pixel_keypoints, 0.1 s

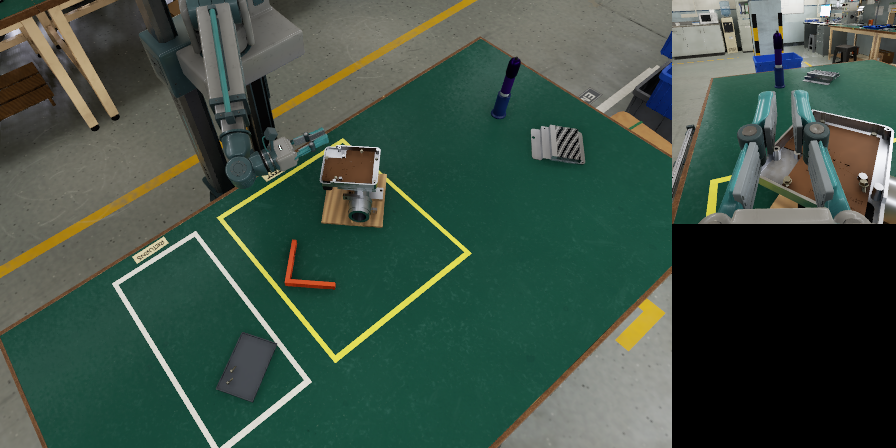R -39 -228 1308, 90 -42 8, 40 76 -51, 12. Base. Camera 1185, -5 -55 -84

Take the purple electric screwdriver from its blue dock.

R443397499482362499486374499 B500500500
